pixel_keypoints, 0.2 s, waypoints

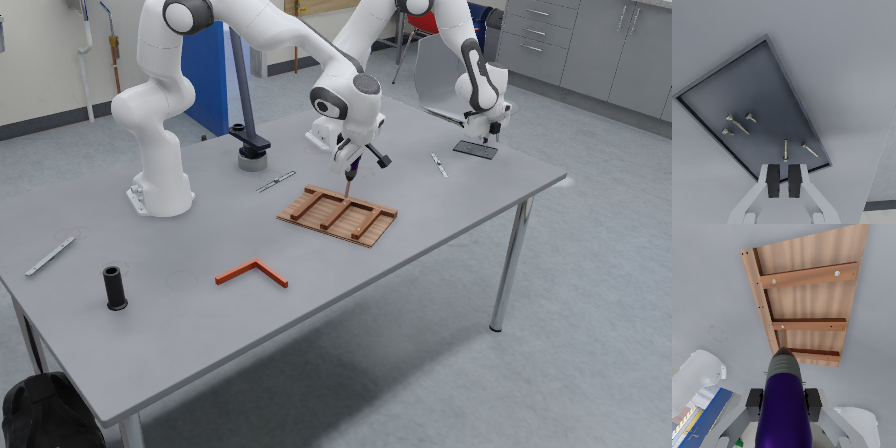R 48 -175 1723, -9 59 80, -59 62 -52, 35. L 547 -311 2283, -3 84 54, 82 -28 49, 7. Camera 986, 4 -84 -54

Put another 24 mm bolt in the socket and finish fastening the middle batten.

R521360500519402494514408505 L651330501649373502642377500
